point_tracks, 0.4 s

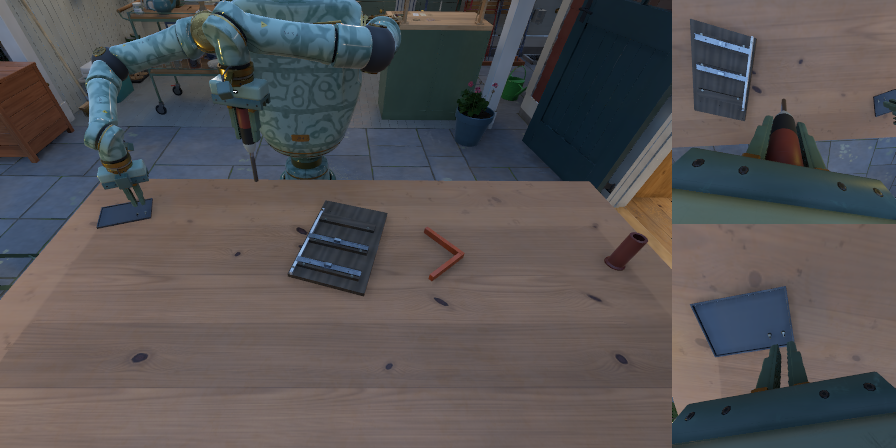R -586 -68 973, -1 72 69, 93 -25 28, 10. L -201 -205 748, -2 72 69, -96 -20 18, 32. Base. Camera 690, 1 -72 -69
0: (119.3, 165.9, 0.890)
1: (131.6, 201.2, 0.968)
2: (142.8, 198.8, 0.977)
10: (237.3, 79.3, 0.665)
11: (236.7, 131.5, 0.752)
12: (257.3, 135.0, 0.743)
base: (0.000, 0.000, 0.000)

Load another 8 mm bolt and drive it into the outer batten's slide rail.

0: (122.3, 173.5, 0.902)
1: (134.6, 207.4, 0.982)
2: (144.9, 205.4, 0.989)
10: (237.2, 78.9, 0.664)
11: (238.6, 131.5, 0.751)
12: (255.3, 134.3, 0.743)
